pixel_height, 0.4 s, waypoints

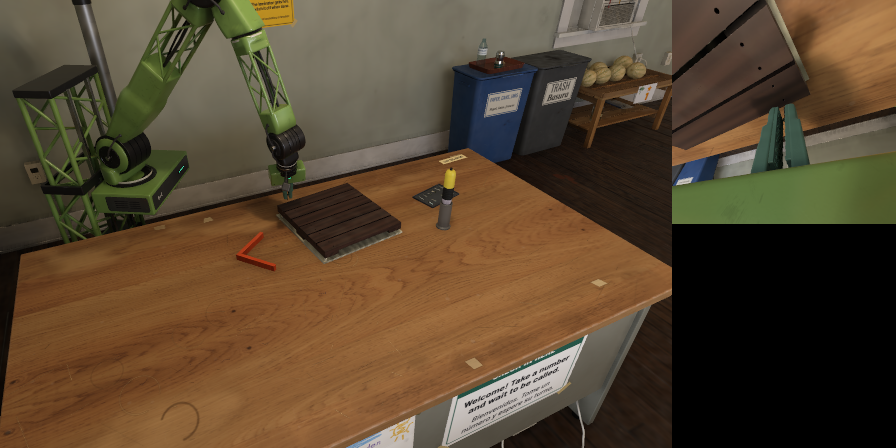R -169 809 1360, -6 96 25, -95 2 -30, 6. Base. Camera 876, 0 56 83, 100 1 0

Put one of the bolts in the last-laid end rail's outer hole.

R287198064500500500494 B500500500
